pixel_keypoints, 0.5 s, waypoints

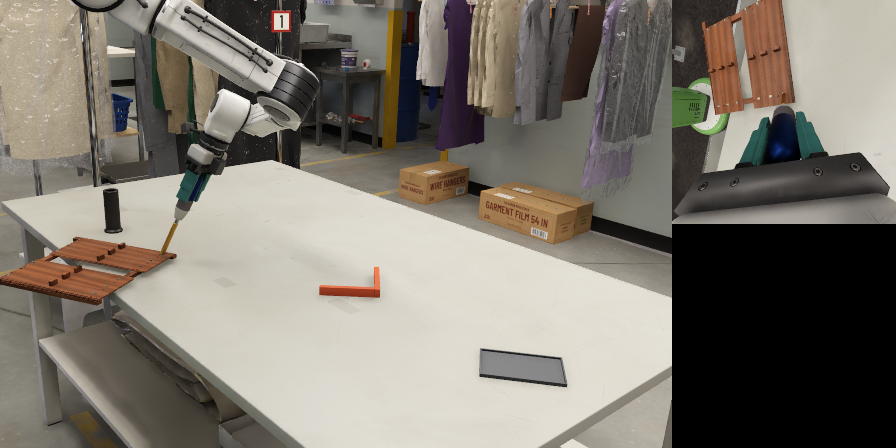R -344 -68 1682, -45 86 24, 36 -7 93, 34. Base. Camera 644, 3 -95 -32

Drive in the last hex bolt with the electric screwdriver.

R339364489331441502337439483 B500500500
